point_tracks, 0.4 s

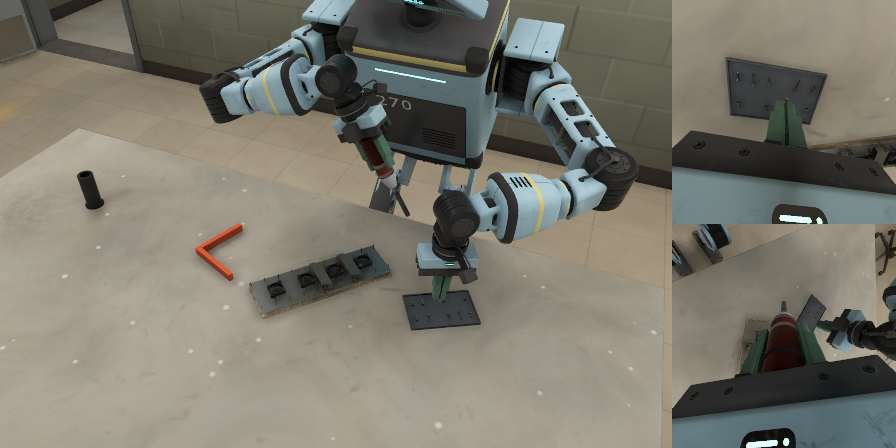R 96 -132 1220, 46 80 39, 70 -5 -71, 37. L 213 143 1171, -3 76 64, -100 0 -5, 2. Base. Camera 921, 0 -77 -64
0: (354.9, 113.3, 1.172)
1: (369.9, 163.6, 1.240)
2: (389.9, 160.2, 1.200)
10: (447.2, 249.5, 1.094)
11: (432.8, 292.1, 1.171)
12: (443.2, 292.0, 1.172)
base: (0.000, 0.000, 0.000)

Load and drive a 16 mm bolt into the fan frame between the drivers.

0: (354.9, 112.9, 1.172)
1: (371.6, 162.9, 1.236)
2: (388.1, 160.0, 1.203)
10: (457.4, 236.0, 1.119)
11: (430.7, 270.4, 1.205)
12: (438.9, 275.4, 1.201)
